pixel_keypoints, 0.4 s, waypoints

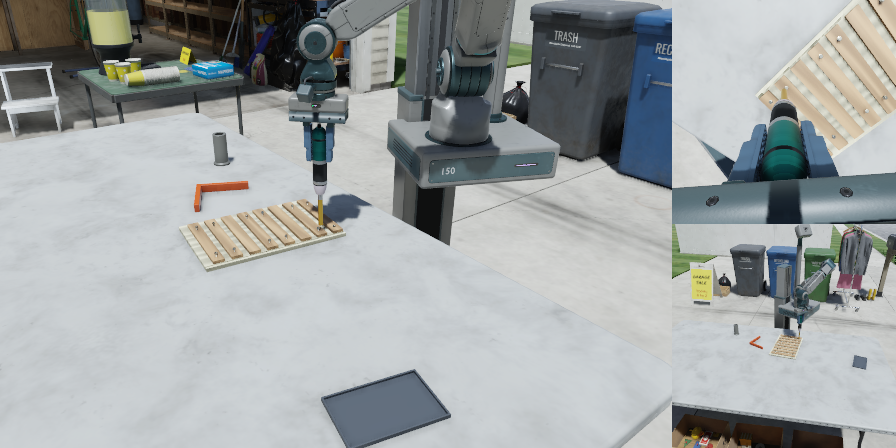R -33 -140 1113, 0 90 44, -99 -7 15, 30. Base. Camera 556, 0 -90 -44

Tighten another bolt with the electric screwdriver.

R479312499485400501475399497 B500500500
